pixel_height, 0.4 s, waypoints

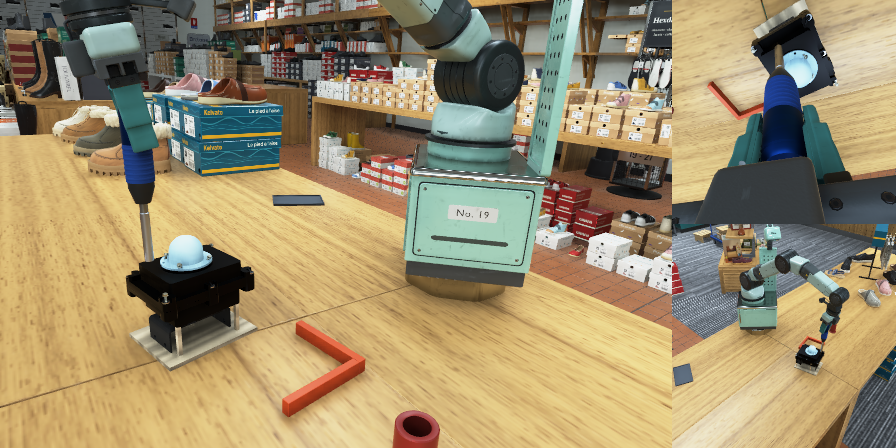R -230 90 563, 19 98 11, -49 0 87, 34. Camera 389, 1 32 95, 100 -4 0

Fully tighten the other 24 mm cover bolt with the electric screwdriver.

R156128298500500500490
